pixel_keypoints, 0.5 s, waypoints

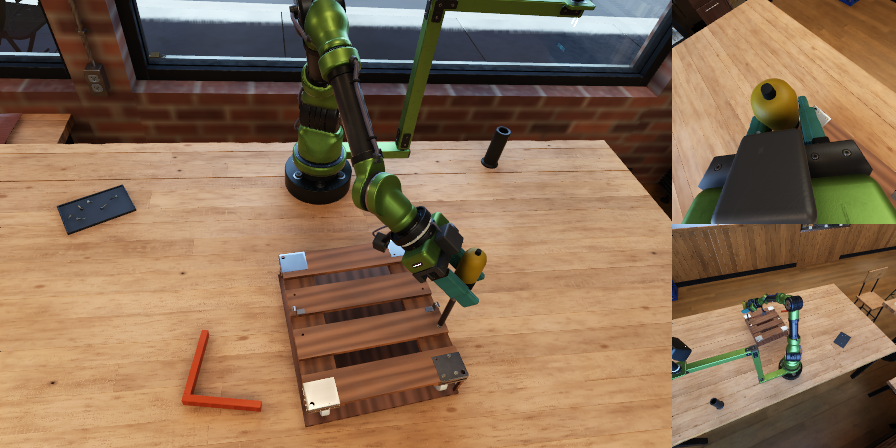R 212 99 693, 70 66 26, -39 66 -64, 40. Camera 778, 8 -67 -74

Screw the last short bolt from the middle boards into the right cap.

R581523513633581505627613520
